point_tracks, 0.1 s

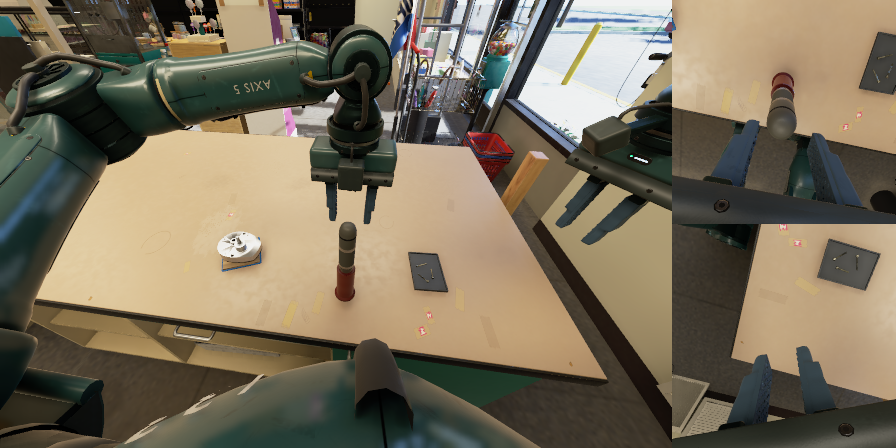R 336 4 327, 0 73 69, -38 -64 67, 24. L 23 -17 394, 0 72 69, 99 9 -10, 46. Base. Camera 506, 0 -72 -69
0: (663.2, 141.5, 0.244)
1: (598.0, 236.5, 0.312)
2: (563.2, 215.6, 0.341)
10: (353.0, 143.4, 0.311)
11: (369.1, 214.4, 0.390)
12: (329.6, 210.9, 0.397)
base: (0.000, 0.000, 0.000)

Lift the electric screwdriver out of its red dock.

10: (351.7, 152.9, 0.320)
11: (367.6, 220.5, 0.399)
12: (329.0, 217.0, 0.406)
